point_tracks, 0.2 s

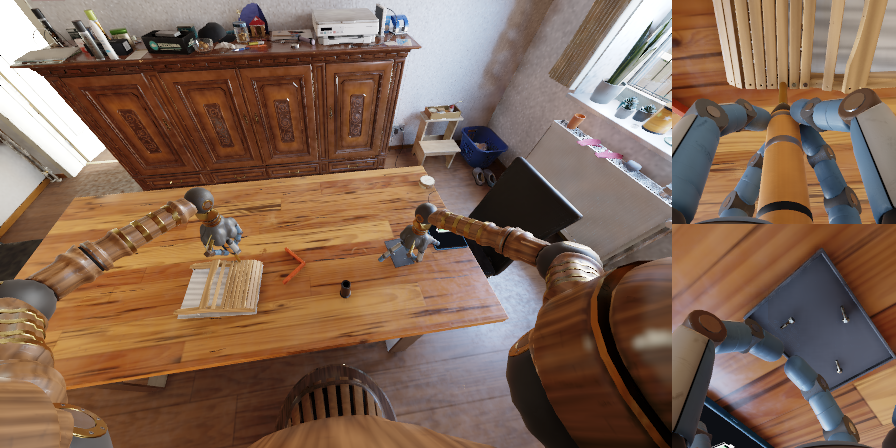R 342 135 1106, 1 61 79, -30 -75 59, 9, tips 0 -14 163, 146 0 158, 0 14 163, -145 0 159. L -425 100 957, 0 61 79, -67 59 -46, 22, tips 0 22 177, 20 -11 176, -11 -20 177, -20 10 176. Base. Camera 990, 0 -61 -79
0: (414.4, 237.3, 1.012)
1: (409.5, 254.4, 1.098)
2: (406.6, 249.3, 1.115)
3: (0.000, -0.014, 0.163)
4: (0.146, 0.000, 0.158)
5: (0.000, 0.014, 0.163)
6: (-0.145, 0.000, 0.159)
10: (218.5, 230.2, 0.862)
11: (225.5, 250.9, 0.947)
12: (234.5, 244.3, 0.967)
13: (0.000, 0.022, 0.177)
14: (0.020, -0.011, 0.176)
15: (-0.011, -0.020, 0.177)
16: (-0.020, 0.010, 0.176)
base: (0.000, 0.000, 0.000)

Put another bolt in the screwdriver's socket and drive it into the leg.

0: (414.3, 237.2, 1.012)
1: (409.4, 254.3, 1.098)
2: (406.4, 249.2, 1.115)
4: (0.146, 0.000, 0.157)
5: (0.000, 0.015, 0.163)
6: (-0.146, 0.000, 0.158)
10: (217.9, 229.7, 0.859)
11: (227.0, 249.1, 0.949)
12: (232.4, 245.2, 0.960)
13: (0.000, 0.012, 0.172)
14: (0.006, 0.001, 0.168)
15: (0.000, -0.005, 0.169)
16: (-0.007, 0.000, 0.169)
